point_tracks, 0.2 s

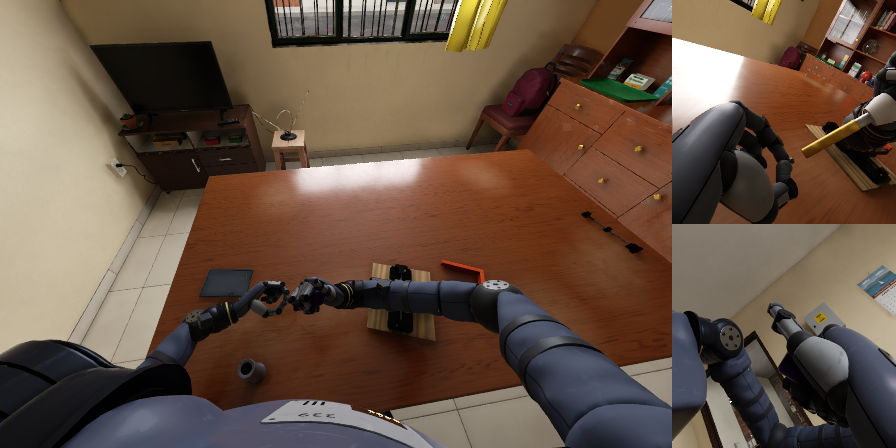R -72 183 430, -45 44 -78, -54 -83 -16, 0, tips 68 95 78, 21 33 76, 6 28 64, -11 26 58, -27 35 68. L -131 217 620, 92 34 21, -22 87 -44, 0, tips 18 -41 106, 19 -53 108, 6 -45 63, -10 -43 56, -22 -42 51. Base. Head 9 50. Camera 693, 0 -64 -77
0: (327.2, 278.7, 0.523)
1: (300.5, 322.4, 0.431)
2: (294.6, 314.5, 0.428)
3: (0.068, 0.095, 0.078)
4: (0.021, 0.033, 0.076)
5: (0.006, 0.028, 0.064)
6: (-0.011, 0.026, 0.058)
7: (-0.027, 0.035, 0.068)
10: (244.2, 289.6, 0.595)
11: (286.5, 305.2, 0.615)
12: (288.8, 297.7, 0.624)
13: (0.018, -0.041, 0.106)
14: (0.019, -0.053, 0.108)
15: (0.006, -0.045, 0.063)
16: (-0.010, -0.043, 0.056)
17: (-0.022, -0.042, 0.051)
base: (0.000, 0.000, 0.000)
head: (0.163, 0.873)

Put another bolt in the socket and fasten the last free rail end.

0: (327.2, 278.6, 0.522)
1: (300.4, 322.5, 0.431)
2: (294.5, 314.6, 0.428)
3: (0.064, 0.095, 0.079)
4: (0.021, 0.033, 0.070)
5: (0.005, 0.031, 0.059)
6: (-0.011, 0.029, 0.054)
7: (-0.027, 0.036, 0.066)
10: (243.0, 294.1, 0.590)
11: (287.3, 305.0, 0.616)
12: (288.8, 297.4, 0.624)
13: (0.020, -0.048, 0.101)
14: (0.020, -0.048, 0.105)
17: (-0.021, -0.041, 0.051)
head: (0.161, 0.873)
